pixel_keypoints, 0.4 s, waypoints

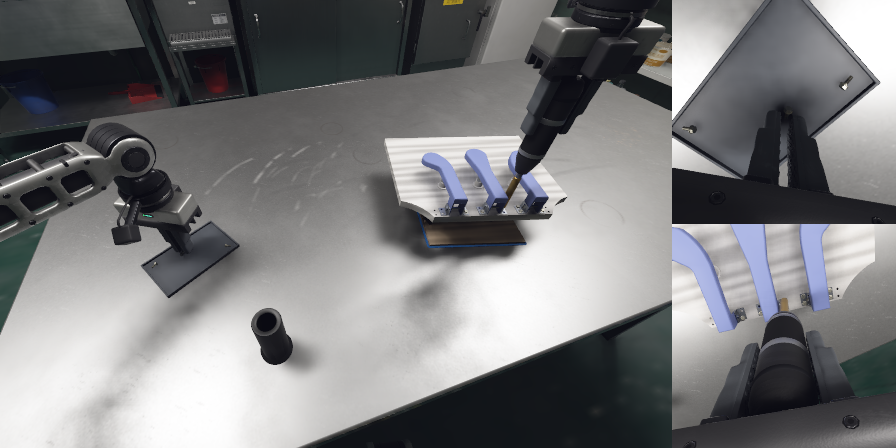R 293 -139 418, 1 68 74, 100 -3 2, 37. L -286 39 560, 0 66 75, -98 -14 13, 8. Base. Head -4 48. Camera 1223, 0 -67 -74

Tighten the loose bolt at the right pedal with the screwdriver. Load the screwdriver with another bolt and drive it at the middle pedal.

R762204507690353507723351506 L319465510339530509358535507 B499500500 E499500
